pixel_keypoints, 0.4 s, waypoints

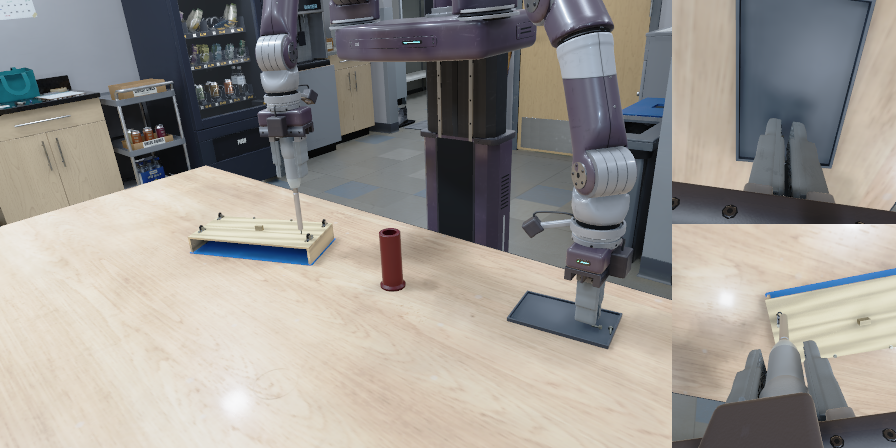R -88 -108 1018, 9 92 38, -92 -6 38, 36. L 384 134 772, 10 92 39, 67 -35 65, 8. Base. Camera 487, -10 -92 -39

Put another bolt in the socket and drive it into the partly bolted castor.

R448328500460418507451418493 L761475474757579477748593474 B500500500
